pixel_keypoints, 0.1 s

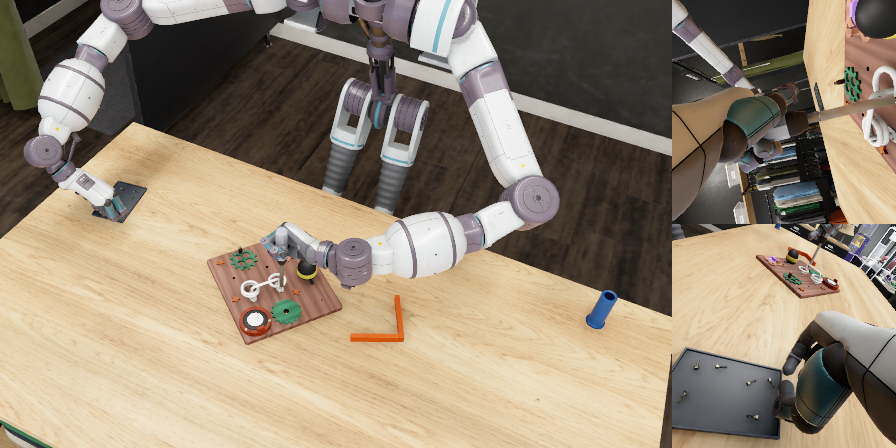R -627 -26 1864, 7 60 79, 86 36 -35, 1, tips 24 42 133, 27 74 135, 9 54 93. L -194 78 1589, -94 34 3, 27 80 -53, 0, tips 83 -118 98, 31 -42 81, 7 -45 72. Base. Camera 2149, 5 -69 -72

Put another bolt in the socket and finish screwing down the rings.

R264444508277484507281487508t500500500m500500500 L465525503419555503417545503t501500500i500497497m501496497 B500500500
